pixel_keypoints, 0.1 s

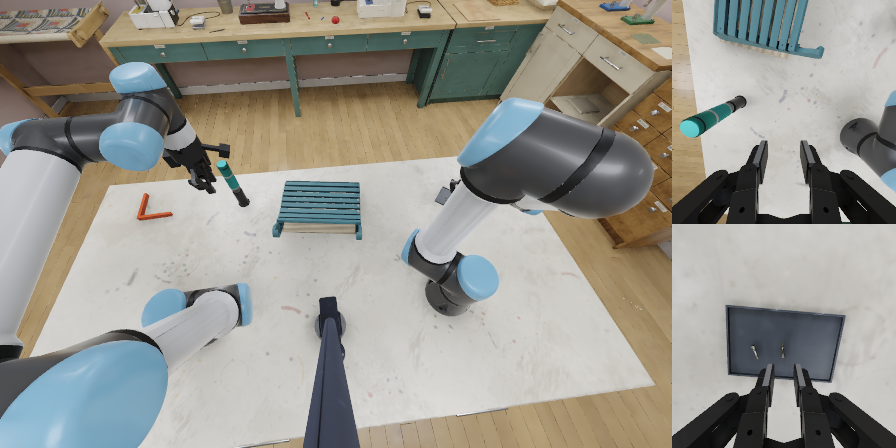R 512 -110 975, 3 45 89, 88 42 -24, 22. L -359 -120 666, 0 50 87, 21 85 -49, 36. Camera 847, 0 -50 -87

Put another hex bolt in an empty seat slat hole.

R636432501617457499624461502 L350387500
